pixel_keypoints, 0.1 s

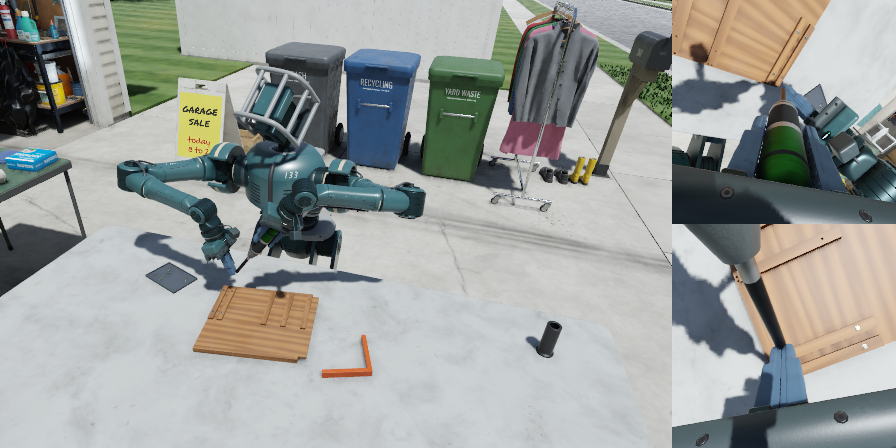R -317 143 1353, 30 86 40, -27 48 -83, 0. L -204 46 1258, -59 61 54, -80 -36 -48, 35. Base. Camera 930, 4 -86 -51

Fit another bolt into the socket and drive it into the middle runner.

R380518500 L450484500425522505431522495 B500500500
